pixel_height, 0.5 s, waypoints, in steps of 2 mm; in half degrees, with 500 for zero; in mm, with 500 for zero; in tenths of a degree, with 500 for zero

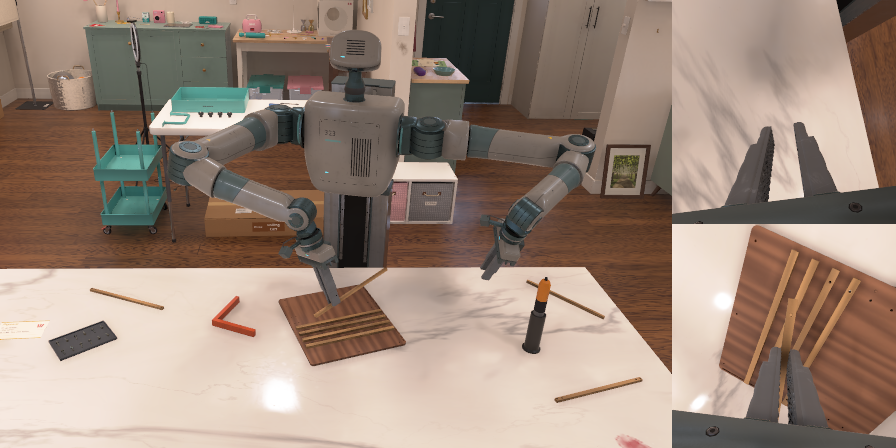R 16 910 1345, 35 93 -10, -53 28 80, 8. L 463 902 1496, -18 91 38, 7 -37 93, 24. Base. Camera 1775, 1 45 89, 100 -3 0

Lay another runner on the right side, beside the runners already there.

R315303410516529538492 L516280414500576479500 B500500500
